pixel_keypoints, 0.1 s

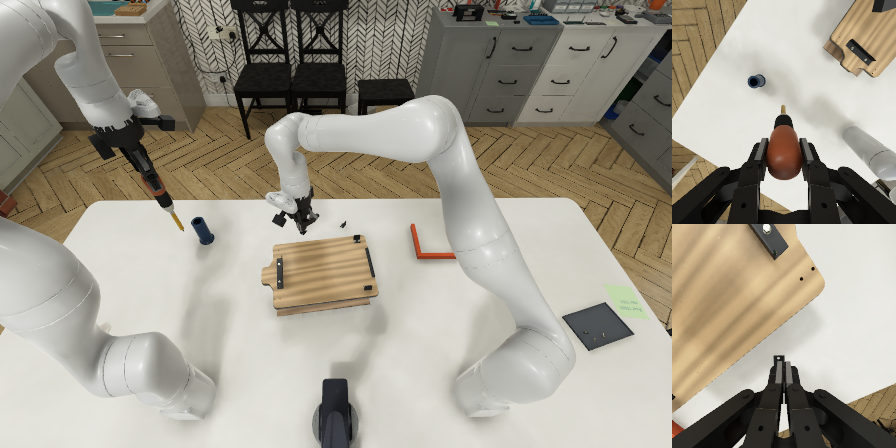R -104 0 908, 1 63 77, -85 -40 34, 1. L -409 -103 668, 0 64 77, 68 56 -47, 34. Camera 1581, 0 -63 -77

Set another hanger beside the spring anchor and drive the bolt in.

R453458479459503482457500480 L285356499316432511312425487
